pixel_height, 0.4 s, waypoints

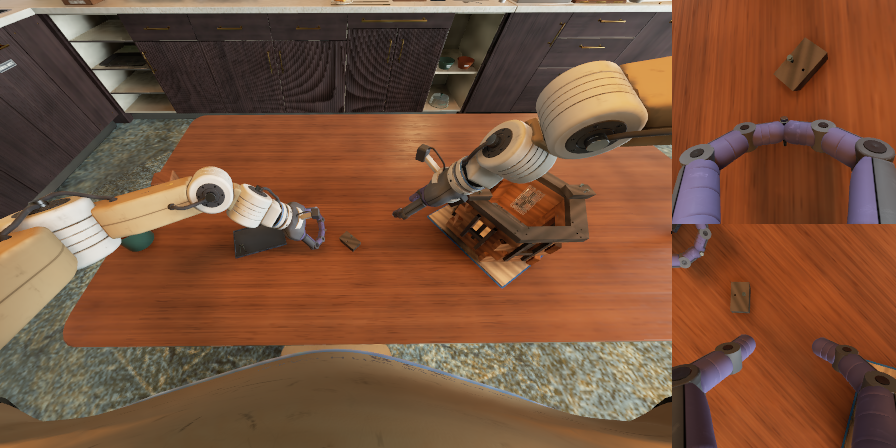R 163 402 331, -33 88 34, 71 -1 71, 48, tips 0 -32 146, 0 32 146. L -34 524 340, 58 77 26, 4 29 -96, 0, tips 0 7 130, 0 -6 130. Base. Head 0 55. Camera 584, 0 82 57, 100 0 0

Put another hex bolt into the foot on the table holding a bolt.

R405204182500500500501t500500501i500500499 L336230062492482476500t500496498i500507495 B500500500 E500500
